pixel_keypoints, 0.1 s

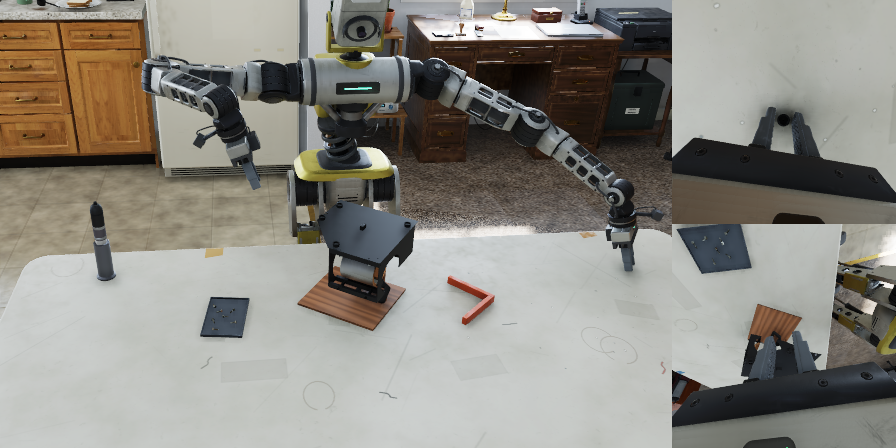R -190 -102 1670, 31 80 51, -13 -50 86, 24. L 794 108 1925, 27 90 33, -48 42 -77, 24. Base. Camera 1037, 3 -87 -49

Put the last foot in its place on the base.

R399368500 L784497499789563499791551499
